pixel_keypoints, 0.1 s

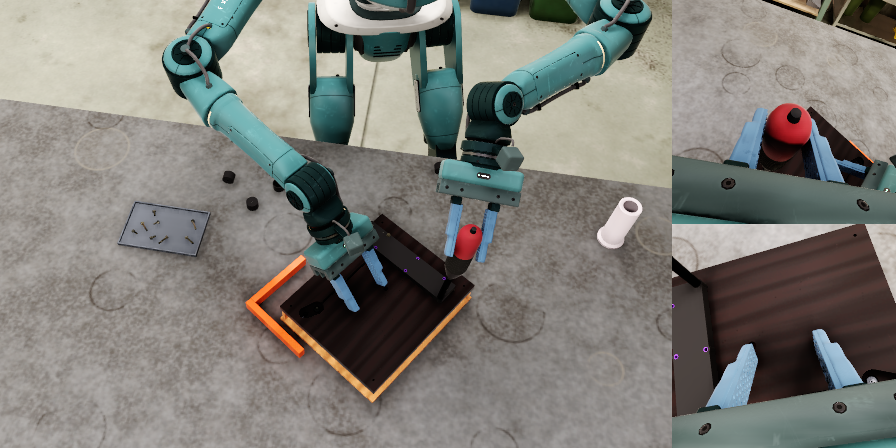R 49 110 1123, 42 79 44, -71 59 -38, 56. L 183 37 963, -18 98 7, -98 -18 2, 34. Base. Camera 1830, 0 -54 -84

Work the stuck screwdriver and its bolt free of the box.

R496522512539586514509625516 L645414506619536503639541504 B500500500
